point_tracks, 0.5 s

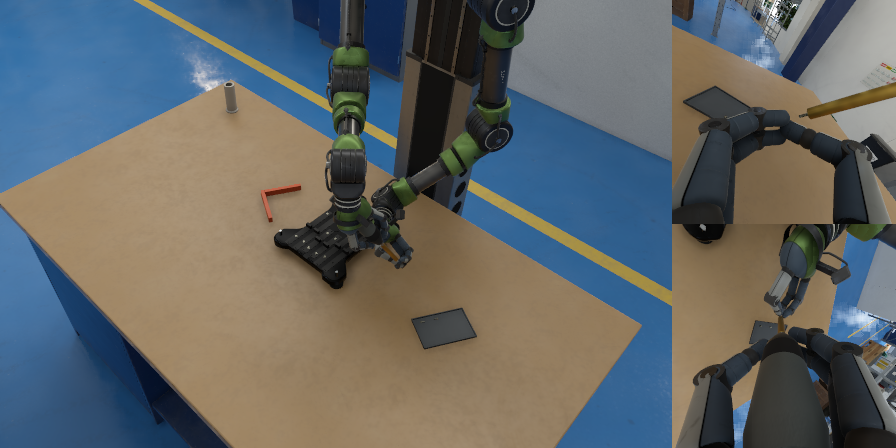R 96 31 1459, 50 45 74, 60 -79 7, 19, tips 0 -22 144, 12 13 146, -12 14 147. L 166 108 1563, 34 78 -53, -80 -7 -60, 0, tips 0 5 129, 12 -3 130, -12 -4 131. Base. Camera 1330, 2 -70 -71
0: (350.7, 212.7, 1.371)
1: (370.0, 242.1, 1.458)
2: (379.7, 229.3, 1.461)
3: (0.000, -0.022, 0.144)
4: (0.012, 0.013, 0.146)
5: (-0.012, 0.014, 0.147)
10: (381.5, 228.3, 1.626)
11: (396.2, 264.4, 1.556)
12: (401.8, 264.6, 1.569)
13: (0.000, 0.005, 0.129)
14: (0.012, -0.003, 0.130)
15: (-0.012, -0.004, 0.131)
base: (0.000, 0.000, 0.000)

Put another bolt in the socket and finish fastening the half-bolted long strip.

0: (341.4, 206.9, 1.372)
1: (363.0, 234.0, 1.460)
2: (368.8, 226.1, 1.462)
3: (0.000, 0.000, 0.134)
4: (0.012, -0.004, 0.138)
5: (-0.012, -0.007, 0.138)
10: (387.4, 226.6, 1.660)
11: (397.8, 266.3, 1.606)
12: (403.1, 266.4, 1.619)
13: (0.000, 0.008, 0.129)
14: (0.012, -0.006, 0.130)
15: (-0.012, -0.006, 0.130)
